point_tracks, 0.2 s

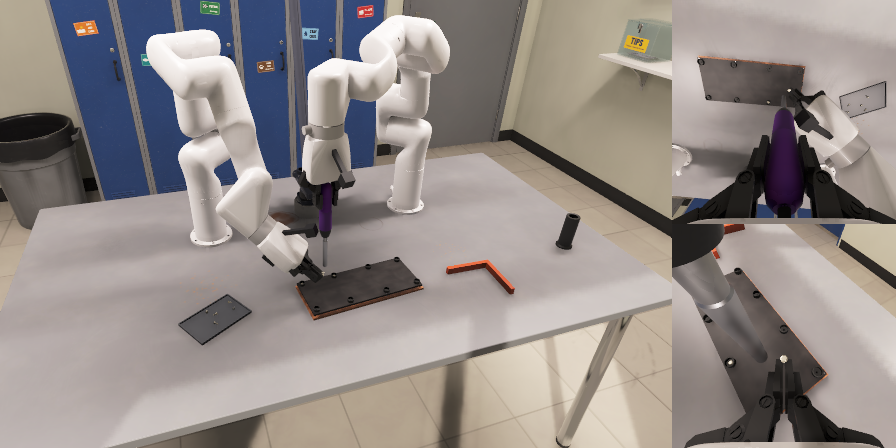R -58 120 1163, 73 64 23, -20 52 -83, 2. L -24 -64 1065, -2 85 53, -88 24 -42, 30. Camera 816, 2 -84 -54
0: (274.9, 240.5, 1.136)
1: (312.8, 268.4, 1.172)
2: (310.6, 273.8, 1.154)
10: (325.1, 145.6, 1.001)
11: (314.7, 197.2, 1.055)
12: (334.2, 192.5, 1.075)

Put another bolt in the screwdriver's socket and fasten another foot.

0: (276.9, 236.4, 1.148)
1: (314.2, 264.3, 1.184)
2: (312.3, 269.1, 1.167)
10: (325.0, 145.1, 1.001)
11: (320.6, 195.4, 1.060)
12: (328.4, 193.6, 1.069)
